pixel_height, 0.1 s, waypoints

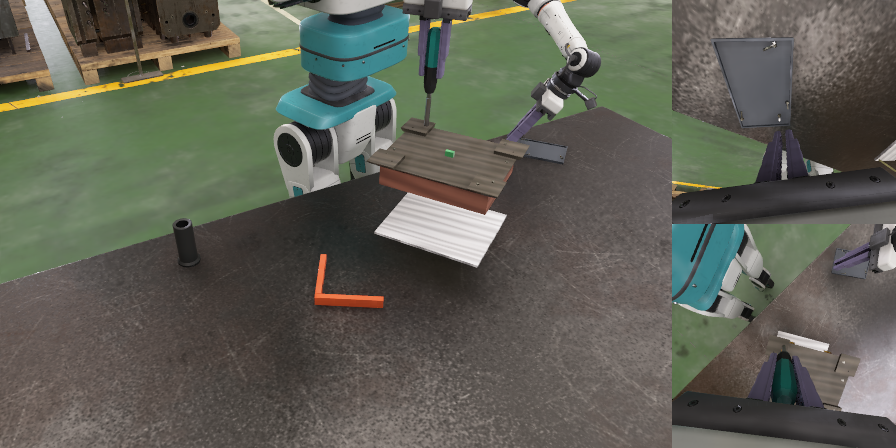R 202 480 1203, 1 100 2, 92 0 -39, 27. L 477 758 1424, -48 87 15, -29 0 -96, 8. Base. Camera 802, 0 59 81, 100 0 0

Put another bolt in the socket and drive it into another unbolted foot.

R431069323500575500473 L512137043500500500501 B500500500
